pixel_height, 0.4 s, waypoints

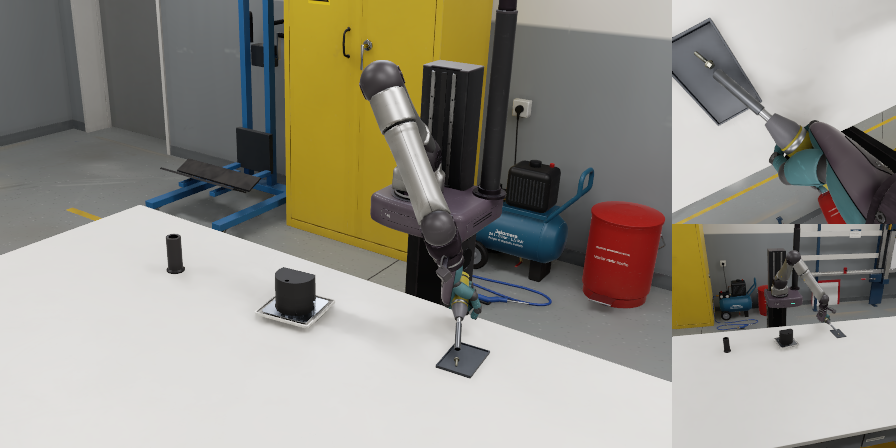R 342 832 1510, 85 53 1, -51 82 26, 0, tips 35 61 105, 19 35 74, 5 36 75, -9 29 71, -20 28 70. Base. Camera 880, 1 38 92, 100 -1 0

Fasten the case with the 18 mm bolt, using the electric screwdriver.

R481306052500500501500t499511492i502509478m499507476r499510475l498512475 B500500500
